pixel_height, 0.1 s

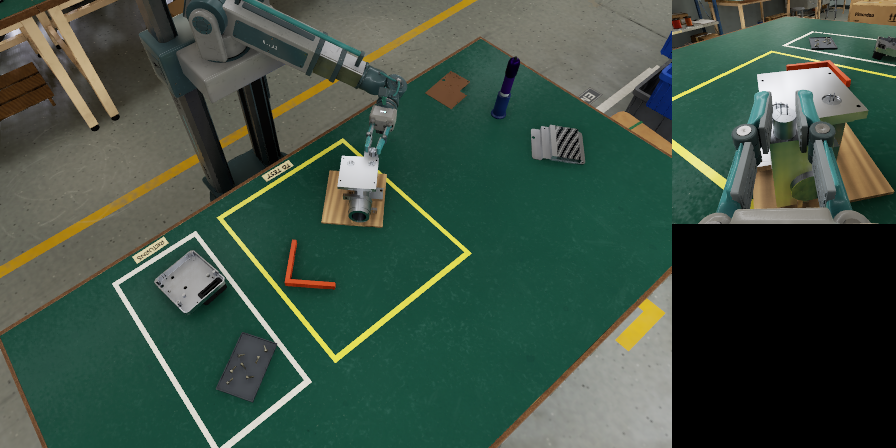R 55 1046 934, -29 2 -96, -96 -1 29, 19. Base. Camera 1185, -4 84 55, 100 5 0

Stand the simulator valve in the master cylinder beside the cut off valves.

R373146139500500500482 B500500500
